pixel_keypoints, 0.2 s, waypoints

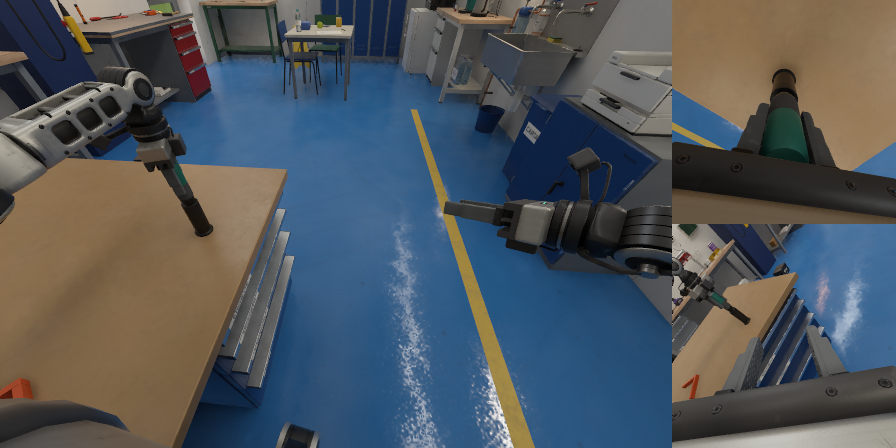R 208 -28 420, -67 -22 70, 73 -10 67, 50. L -366 -92 589, 0 71 71, -34 -67 67, 34. Base. Head 14 45. Camera 507, 0 -71 -71

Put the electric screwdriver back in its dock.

R714497499613476500630472500 L318368501345428512342454490 B500500500
